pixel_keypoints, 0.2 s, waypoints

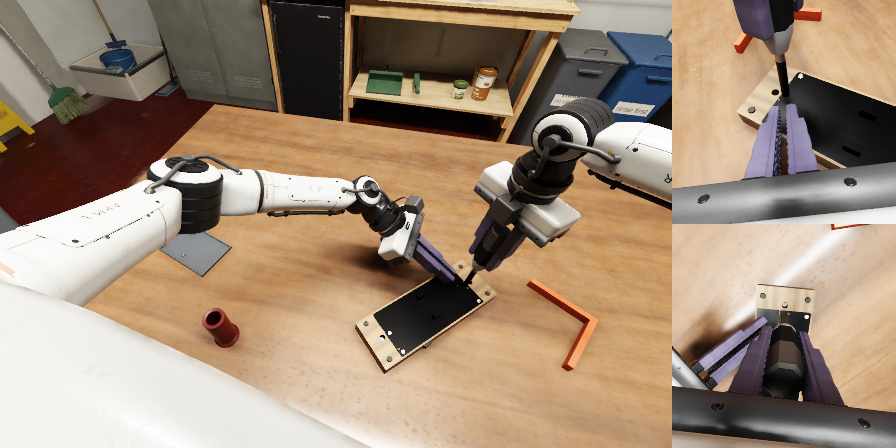R 272 58 542, 0 64 77, 46 68 -57, 30. L 237 106 634, 74 62 27, -38 71 -59, 7. Base. Head 23 50. Camera 599, 0 -64 -77

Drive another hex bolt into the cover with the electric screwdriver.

R676480504639534498654558508 L571522505607583500610565506 B499500500 E500500
